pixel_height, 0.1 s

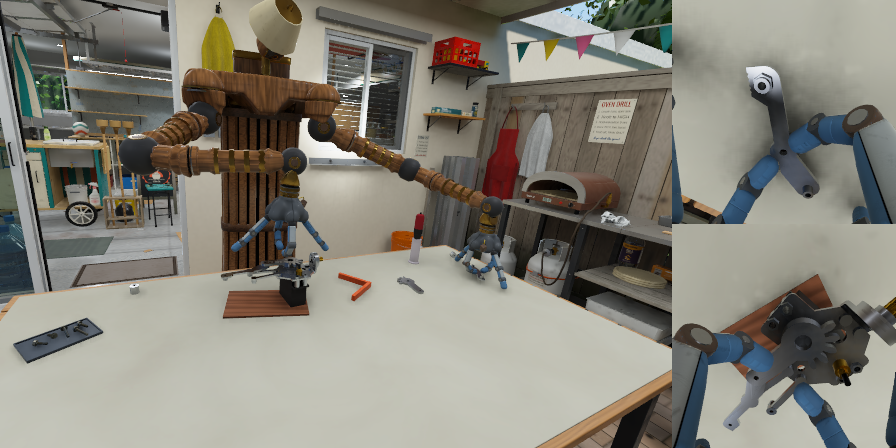R -141 382 974, -8 100 -5, 42 -1 -91, 36, tips 0 -28 162, 146 0 158, 0 28 163, -144 0 160. L 628 530 1266, 0 100 0, -95 0 -32, 22, tips 0 20 162, 135 0 166, 0 -21 162, -135 0 166. Base. Camera 540, 2 27 96, 100 -7 0

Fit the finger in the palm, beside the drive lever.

R281251158500500500499t500500500i500500500m500500500r497500497 L478270019500500500485t500497498i496500502m500505497r504500503 B500500500
